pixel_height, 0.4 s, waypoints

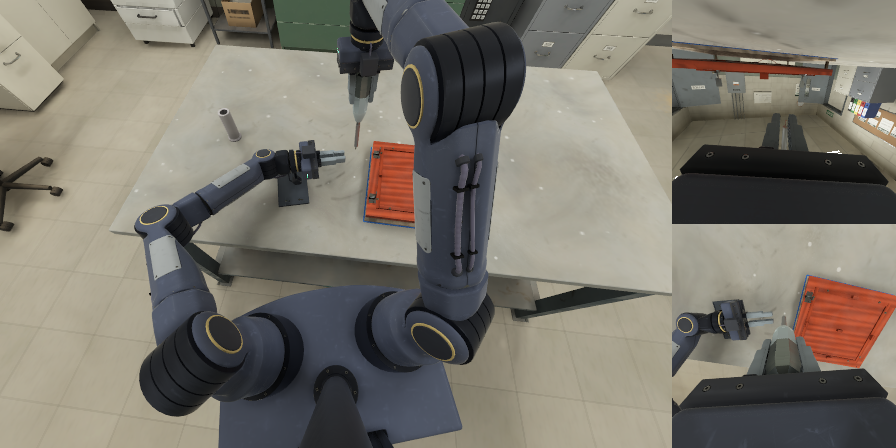R 60 402 544, -1 100 0, 99 1 14, 34. L 15 595 532, 99 1 14, -14 -2 99, 11. Base. Camera 687, 0 89 45, 100 0 0

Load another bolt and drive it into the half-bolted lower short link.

R383087272501500500467 L331157087538505527500 B500500500
